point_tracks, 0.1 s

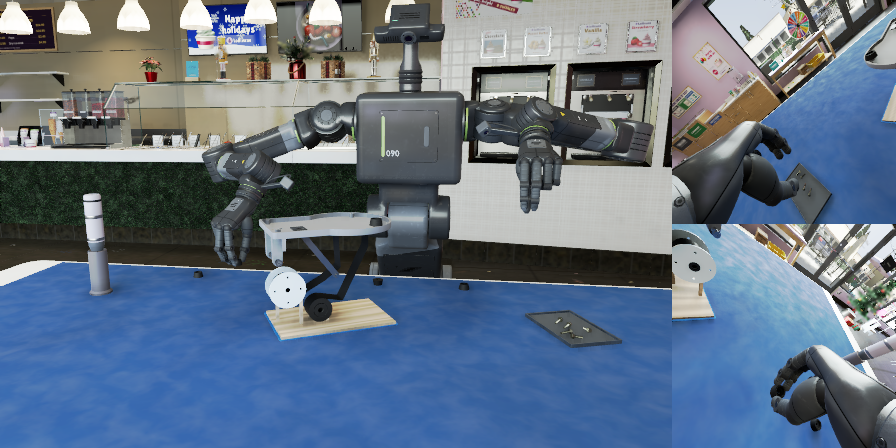R -228 78 1220, 1 98 20, -62 16 -77, 13, tips 15 30 124, 24 58 126, 6 59 125, -10 43 57, -22 41 52. L 368 -37 1023, -6 100 -6, 24 8 97, 36, tips 15 -21 125, 24 -72 126, 6 -72 125, -10 -40 66, -21 -39 60. Base. Camera 381, -1 -98 -20
0: (232.9, 205.2, 1.197)
1: (240.8, 255.5, 1.233)
2: (229.7, 258.6, 1.208)
3: (0.015, 0.030, 0.124)
4: (0.024, 0.058, 0.126)
5: (0.006, 0.059, 0.125)
6: (-0.010, 0.043, 0.057)
7: (-0.022, 0.041, 0.052)
10: (529.2, 141.8, 1.030)
11: (525.4, 205.2, 1.050)
12: (528.6, 201.9, 0.996)
13: (0.015, -0.021, 0.125)
14: (0.024, -0.072, 0.126)
15: (0.006, -0.072, 0.125)
16: (-0.010, -0.040, 0.066)
17: (-0.021, -0.039, 0.060)
base: (0.000, 0.000, 0.000)

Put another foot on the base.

0: (231.5, 187.4, 1.155)
1: (237.8, 240.4, 1.188)
2: (231.0, 242.2, 1.171)
3: (0.017, 0.039, 0.122)
4: (0.023, 0.053, 0.124)
5: (0.006, 0.056, 0.124)
7: (-0.021, 0.040, 0.053)
10: (529.2, 141.9, 1.030)
11: (525.4, 205.3, 1.050)
12: (528.6, 202.1, 0.995)
15: (0.006, -0.073, 0.126)
